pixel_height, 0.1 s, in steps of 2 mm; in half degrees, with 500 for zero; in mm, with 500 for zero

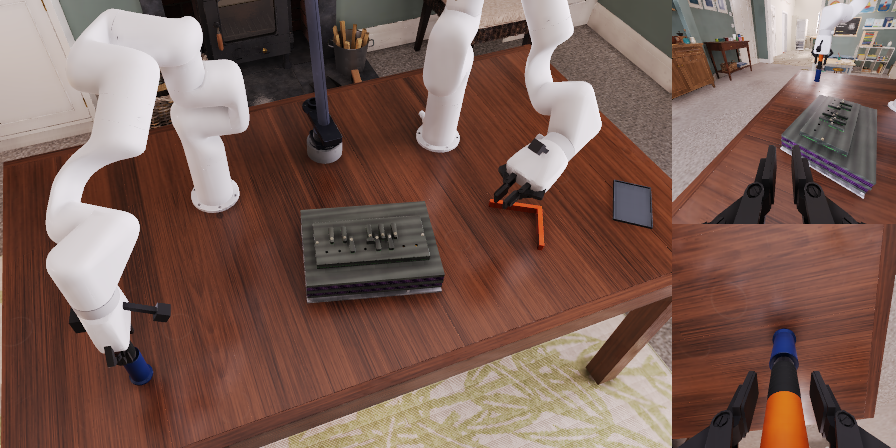R -398 958 500, -1 100 1, 18 1 -98, 54. L 380 901 828, -74 26 -63, -65 -1 76, 16. Camera 1861, 0 77 64, 100 -1 0

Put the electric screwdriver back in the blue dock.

R119338459500500500499 L506194480500500500500
